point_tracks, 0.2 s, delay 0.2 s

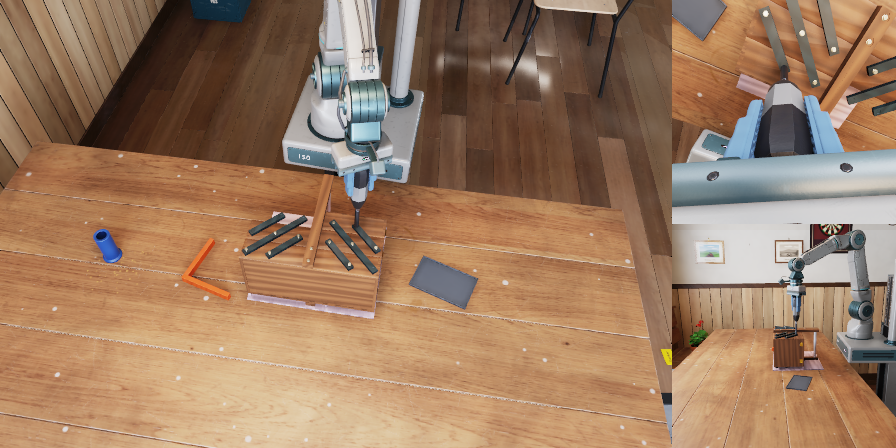R 49 -78 1132, -1 60 80, -94 27 -22, 34. Base. Camera 1937, 0 -60 -80
0: (361.6, 143.5, 1.037)
1: (370.7, 182.0, 1.138)
2: (346.4, 188.7, 1.126)
base: (0.000, 0.000, 0.000)

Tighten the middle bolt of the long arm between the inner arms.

0: (359.0, 148.5, 1.001)
1: (366.5, 188.4, 1.102)
2: (346.0, 194.1, 1.092)
